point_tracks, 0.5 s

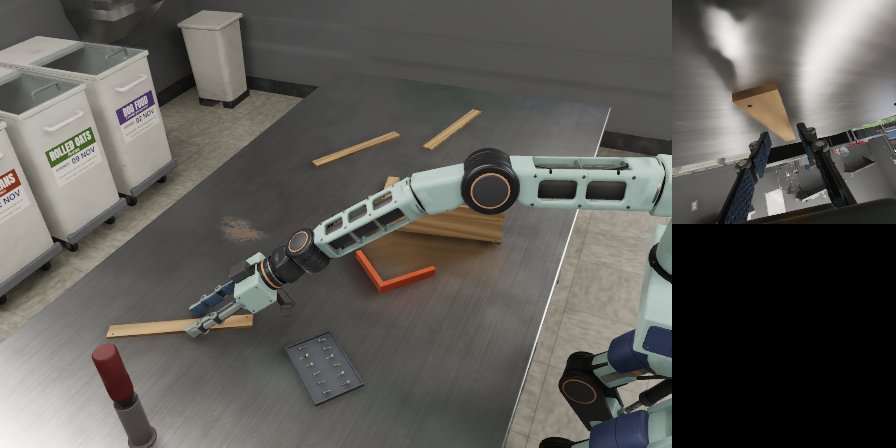R -278 190 1179, -81 50 31, 5 59 -81, 47. Base. Camera 859, -6 -80 -59
0: (243.1, 289.2, 1.142)
1: (200.4, 304.9, 1.206)
2: (195.7, 328.6, 1.152)
base: (0.000, 0.000, 0.000)

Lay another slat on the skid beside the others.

0: (243.3, 290.1, 1.144)
1: (200.6, 305.6, 1.209)
2: (195.9, 329.3, 1.154)
